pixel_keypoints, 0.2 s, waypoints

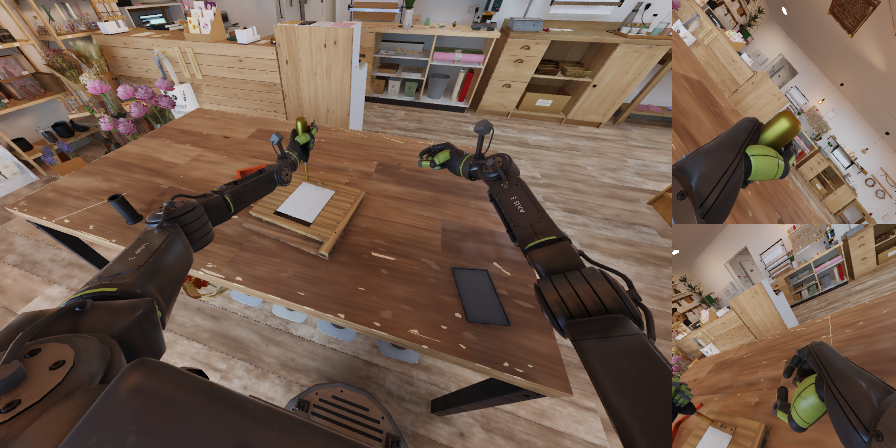R 242 -196 675, -82 0 57, 43 -66 62, 5, tips 17 33 106, 18 62 108, 7 44 74, -10 40 66, -21 39 60. L -53 -304 748, 86 -41 29, 51 71 -49, 0, tips 36 -63 102, 19 -35 71, 5 -33 71, -9 -30 66, -21 -28 66. Base. Head 17 47. Camera 545, 0 -68 -73

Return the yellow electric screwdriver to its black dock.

R625389499579403503580399495t500500500i500500500m499500501r500500499l499500499 L450377497485364496480357503t498497499i501491486m499488486r499486489l500489480 B501500500 E500500
